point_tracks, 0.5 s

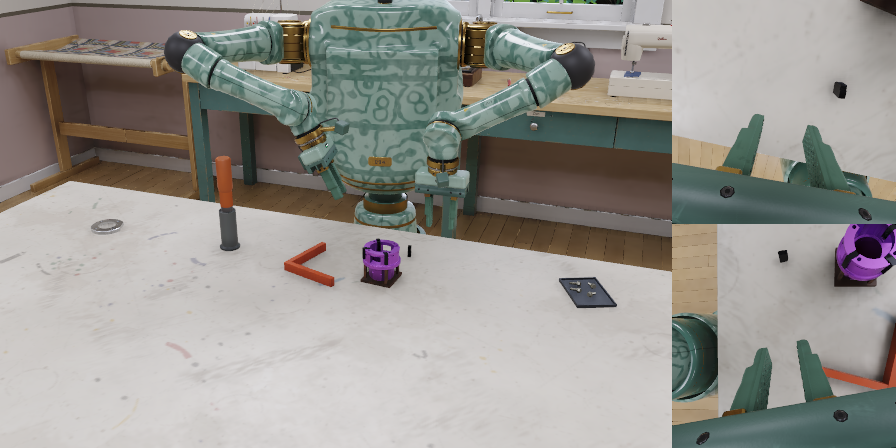R 6 -75 1585, 45 85 27, -22 39 -89, 27. L 235 -4 1571, 2 91 41, -93 -13 34, 40. Base. Camera 705, -1 -92 -40
0: (313.5, 143.3, 1.553)
1: (339.9, 186.4, 1.606)
2: (335.6, 193.6, 1.564)
10: (441.5, 170.7, 1.522)
11: (426.5, 219.4, 1.581)
12: (452.7, 222.7, 1.561)
base: (0.000, 0.000, 0.000)

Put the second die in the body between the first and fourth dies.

0: (289.5, 103.1, 1.544)
1: (301.0, 151.8, 1.610)
2: (295.7, 158.0, 1.568)
10: (410.8, 184.8, 1.536)
11: (396.2, 233.6, 1.590)
12: (422.7, 235.3, 1.579)
